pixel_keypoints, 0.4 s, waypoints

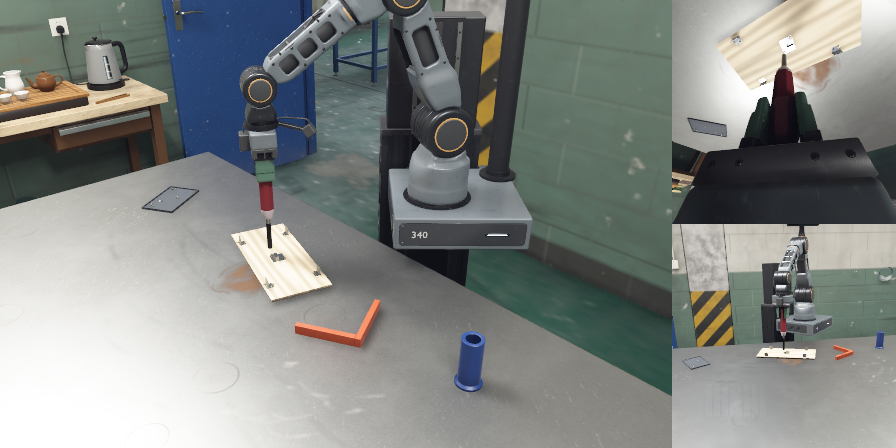R -154 -111 1277, 1 88 47, 19 46 -87, 28. Base. Camera 1477, -2 -88 -47

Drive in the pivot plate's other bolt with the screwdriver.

R426351503429428493430432513 B500500500
